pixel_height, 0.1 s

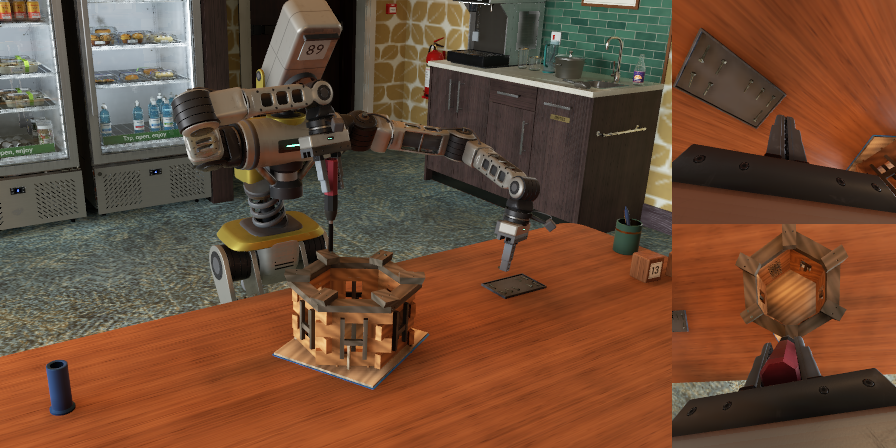R -2 481 1577, 19 96 -23, -77 0 -63, 30. L 451 741 1729, -17 98 -12, -53 -20 -83, 2. Base. Camera 827, 0 34 94, 100 -1 0

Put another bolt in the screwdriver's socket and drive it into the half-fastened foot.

R331186342501500501470 L494262103499475512498 B500500500
